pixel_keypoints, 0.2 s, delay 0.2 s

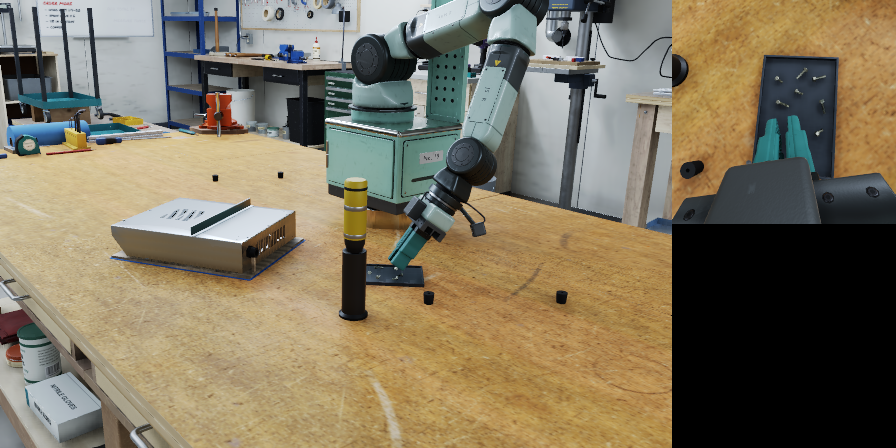R 117 66 1236, -58 80 15, -16 -29 94, 10. Camera 1217, 1 -96 -29

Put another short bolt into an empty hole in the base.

R601476502564558502560550502
